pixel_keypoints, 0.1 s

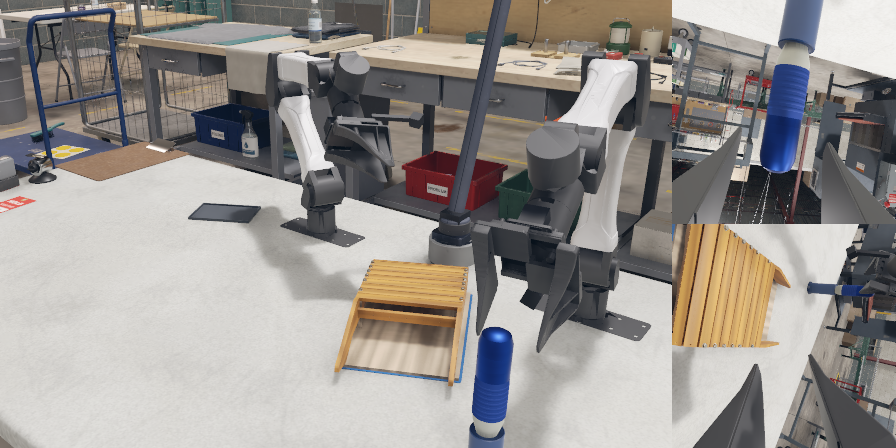R 89 -97 1263, 19 79 -58, 26 -61 -75, 39. L 195 122 791, -47 71 -53, 85 19 -49, 66. Camera 618, -2 -92 -38

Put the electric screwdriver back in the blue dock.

R534347500544434500554401500 L706541504711673505638643505
